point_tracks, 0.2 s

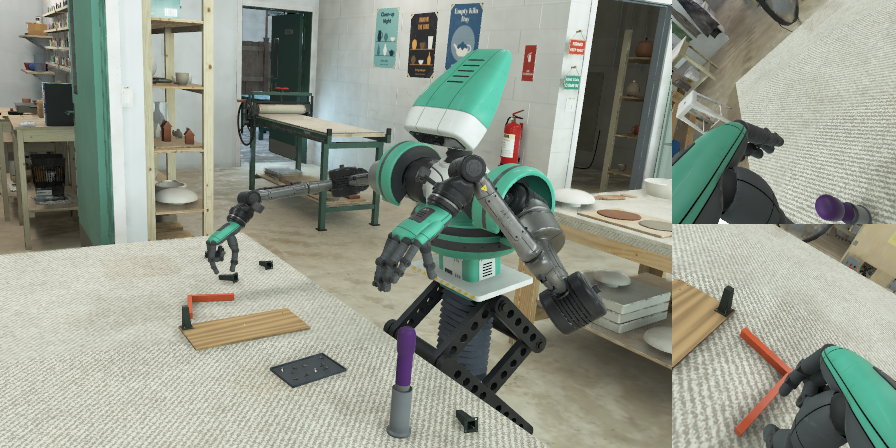R -324 129 1801, 8 100 6, -84 10 -53, 20, tips 15 22 124, 15 71 125, 7 44 74, -10 40 66, -21 39 59. L 127 97 1126, -5 97 25, 87 -8 49, 96, tips 15 12 123, 21 -106 124, 4 -106 125, -13 -107 122, -28 -104 102. Base. Camera 686, 5 -97 -25
0: (219.3, 226.3, 1.794)
1: (229.5, 266.6, 1.811)
2: (216.6, 268.5, 1.790)
3: (0.015, 0.022, 0.124)
4: (0.015, 0.071, 0.125)
5: (0.007, 0.044, 0.074)
6: (-0.010, 0.040, 0.066)
7: (-0.021, 0.039, 0.059)
10: (410.2, 211.9, 1.096)
11: (430.5, 272.4, 1.154)
12: (378.2, 280.4, 1.097)
13: (0.015, 0.012, 0.123)
14: (0.021, -0.106, 0.124)
15: (0.004, -0.106, 0.125)
16: (-0.013, -0.107, 0.122)
17: (-0.028, -0.104, 0.102)
base: (0.000, 0.000, 0.000)

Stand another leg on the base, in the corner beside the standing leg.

0: (221.4, 224.5, 1.865)
1: (234.4, 262.9, 1.861)
2: (221.9, 264.7, 1.840)
5: (0.007, 0.044, 0.075)
6: (-0.010, 0.040, 0.065)
10: (410.1, 211.9, 1.096)
11: (430.5, 272.4, 1.154)
12: (378.3, 280.4, 1.097)
